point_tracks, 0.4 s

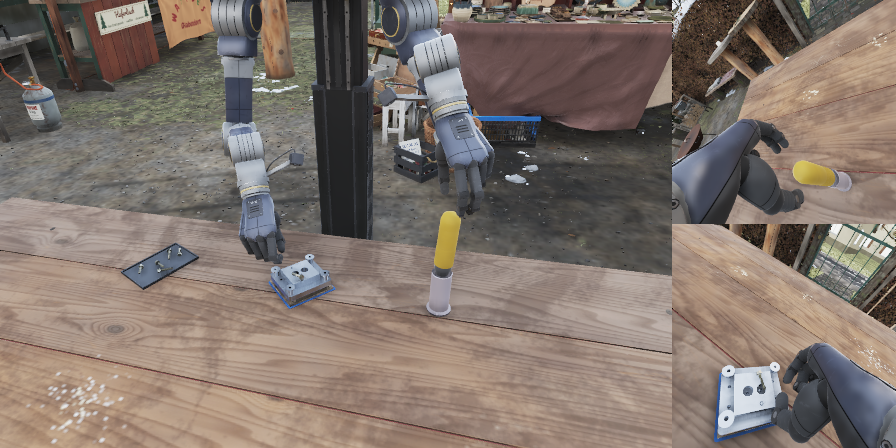R -115 70 987, 30 81 50, -3 53 -84, 5, tips 17 32 106, 18 62 108, 7 43 74, -10 41 66, -21 39 59. L 205 -45 814, 10 83 55, -26 -51 82, 60, tips 15 -9 124, 23 -85 125, 6 -84 125, -10 -40 66, -21 -39 60. Base. Camera 662, -4 -84 -54
0: (258.8, 209.3, 0.927)
1: (281.1, 253.1, 0.998)
2: (279.6, 260.3, 0.976)
3: (0.017, 0.032, 0.106)
4: (0.018, 0.062, 0.108)
5: (0.007, 0.043, 0.074)
6: (-0.010, 0.041, 0.066)
7: (-0.021, 0.039, 0.059)
10: (457.0, 131.9, 0.748)
11: (443.5, 186.4, 0.847)
12: (465.0, 208.1, 0.781)
13: (0.015, -0.009, 0.124)
14: (0.023, -0.085, 0.125)
15: (0.006, -0.084, 0.125)
16: (-0.010, -0.040, 0.066)
17: (-0.021, -0.039, 0.060)
base: (0.000, 0.000, 0.000)

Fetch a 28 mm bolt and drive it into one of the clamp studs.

0: (264.7, 207.2, 0.932)
1: (286.9, 253.7, 0.995)
2: (282.2, 260.3, 0.976)
4: (0.018, 0.061, 0.108)
10: (457.0, 131.9, 0.748)
11: (443.5, 186.3, 0.847)
12: (465.1, 208.2, 0.781)
15: (0.006, -0.085, 0.125)
16: (-0.010, -0.041, 0.065)
